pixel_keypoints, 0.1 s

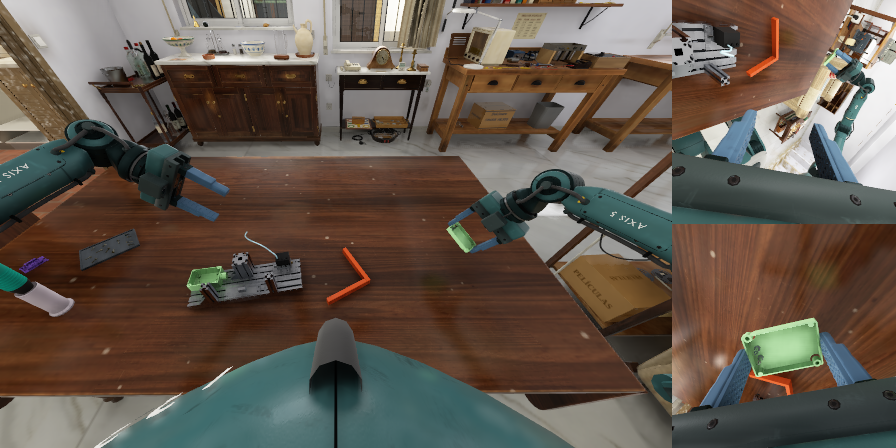R 337 29 589, -39 48 79, 53 81 -23, 75. L -241 -42 451, 83 46 30, 55 -68 -48, 60. Base. Head 0 45. Camera 568, 0 -71 -71

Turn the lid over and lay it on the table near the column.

R660475477601488460622529486 L320430511389439498381491476 B500500500
